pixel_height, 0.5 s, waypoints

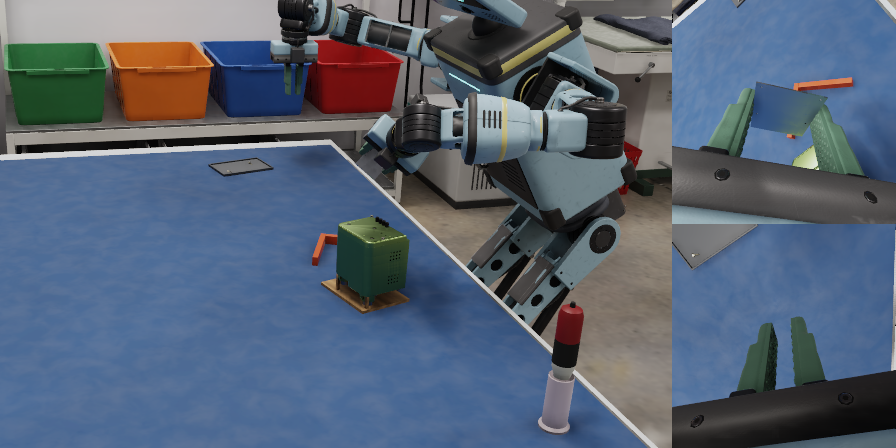R -80 566 2312, 0 100 1, 96 0 28, 14. L 107 554 1735, -31 54 78, 79 61 -11, 48. Base. Camera 807, 2 37 93, 100 -5 0

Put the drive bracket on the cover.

R292089241 L383183234531456460490 B500500500
